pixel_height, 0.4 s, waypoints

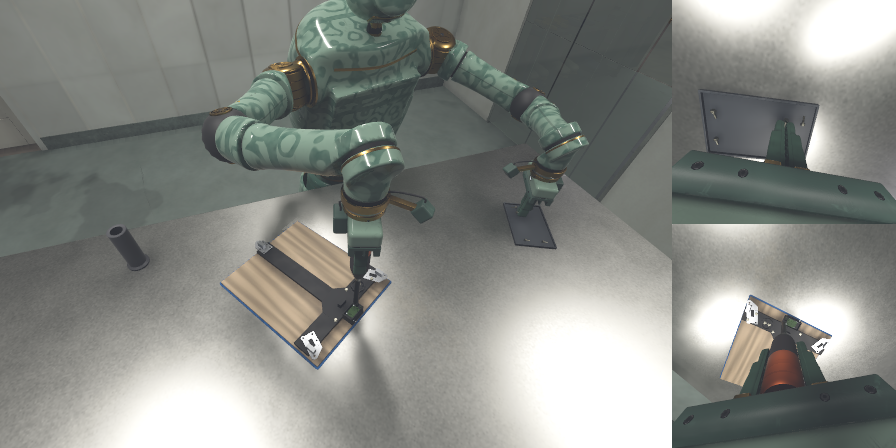R 41 466 353, -1 100 0, 0 0 -100, 35. L 490 625 626, 0 100 0, 23 0 97, 2. Base. Camera 643, 0 73 68, 100 0 0

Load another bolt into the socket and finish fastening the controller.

R357259169500500500490 L513198056497484514499 B500500500
